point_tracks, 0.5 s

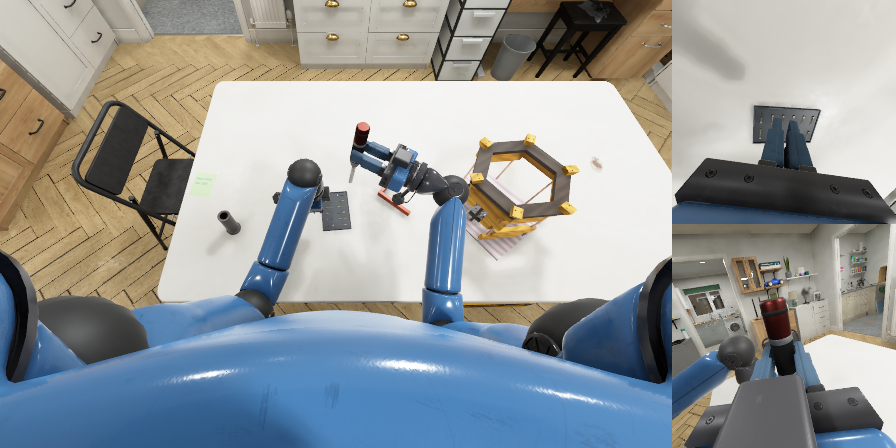R 55 -169 624, -89 -44 12, 45 -79 42, 30. L -57 -56 831, 6 24 97, -5 -97 25, 9. Base. Head 0 64. Camera 826, 0 -44 -90
0: (406.6, 171.7, 0.610)
1: (354.2, 157.2, 0.613)
2: (363.1, 142.6, 0.634)
10: (310.6, 190.7, 0.715)
11: (316.2, 200.4, 0.834)
12: (316.5, 209.3, 0.827)
base: (0.000, 0.000, 0.000)
head: (0.001, 1.119)

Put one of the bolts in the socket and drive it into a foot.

0: (460.3, 162.4, 0.590)
1: (409.2, 140.3, 0.607)
2: (413.0, 134.7, 0.614)
10: (343.7, 189.2, 0.760)
11: (342.3, 205.6, 0.874)
12: (343.2, 213.7, 0.861)
head: (0.004, 1.119)
